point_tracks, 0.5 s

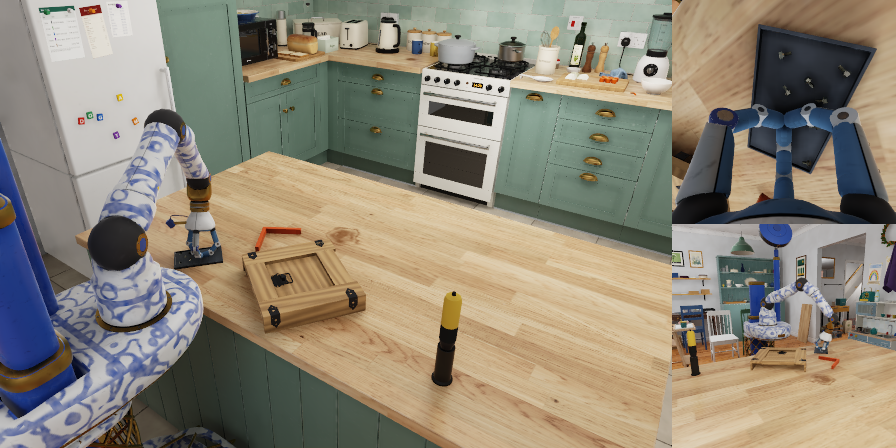R -426 106 1574, -2 99 17, 6 -17 98, 1, tips 0 -8 132, 8 4 132, -8 4 132. Base. Camera 868, 0 -87 -49
0: (199.1, 219.0, 1.554)
1: (199.1, 257.3, 1.564)
2: (201.2, 255.8, 1.584)
3: (0.000, -0.008, 0.132)
4: (0.008, 0.004, 0.132)
5: (-0.008, 0.004, 0.132)
base: (0.000, 0.000, 0.000)

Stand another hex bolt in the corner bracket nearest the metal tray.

0: (198.5, 216.2, 1.546)
1: (198.8, 254.6, 1.557)
2: (200.8, 253.1, 1.577)
3: (0.000, -0.007, 0.132)
4: (0.002, 0.002, 0.128)
5: (-0.002, 0.002, 0.128)
